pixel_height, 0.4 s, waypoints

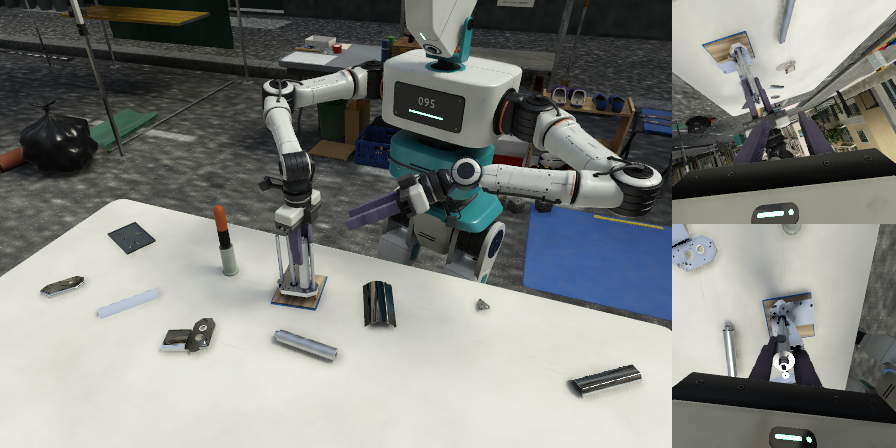R -102 741 912, 0 100 1, 50 -1 87, 29. L 27 579 838, -91 42 1, -12 -25 -96, 54. Base. Camera 887, -1 58 82, 100 2 0

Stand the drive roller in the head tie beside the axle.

R302253145498509500471 L353218308500500500500 B500500500
